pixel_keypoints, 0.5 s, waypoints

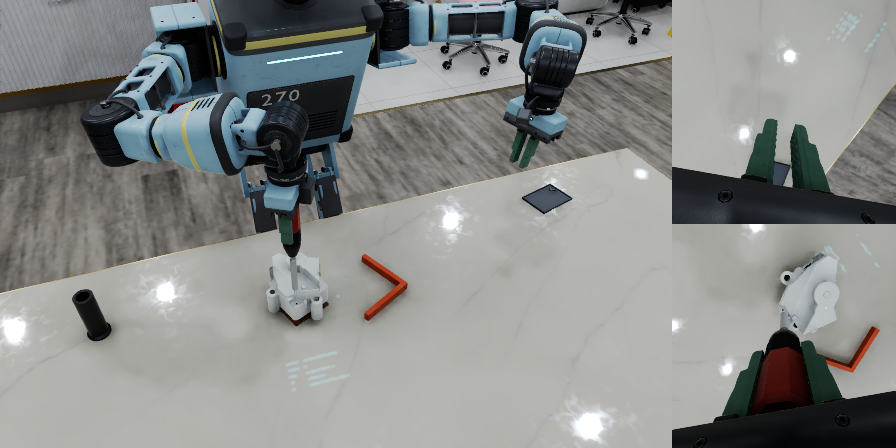R -83 10 953, -1 74 67, 19 -66 73, 33. L 394 -139 1131, -9 76 64, -61 -55 57, 15. Camera 910, 0 -75 -67

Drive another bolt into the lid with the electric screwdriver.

R450428501451519506456496496 L708322499687391502700402501
